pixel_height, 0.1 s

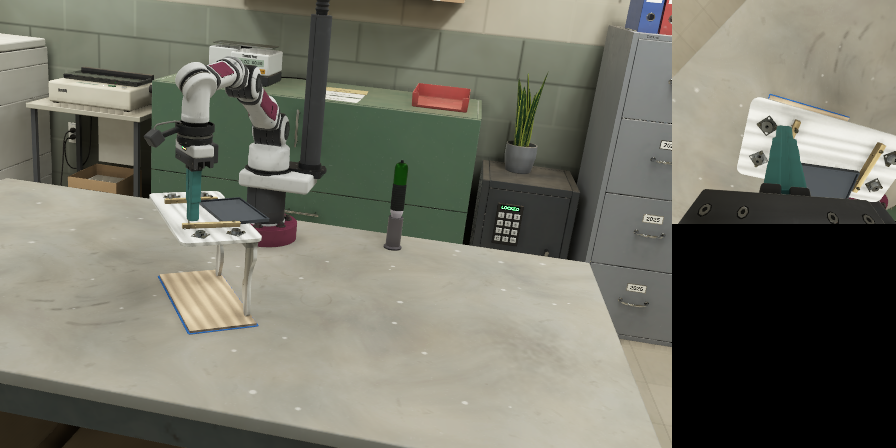R -229 443 1306, 0 100 2, -58 -2 81, 0. Camera 669, 3 32 95, 100 -9 0

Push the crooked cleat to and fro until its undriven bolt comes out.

R191216220498499501501
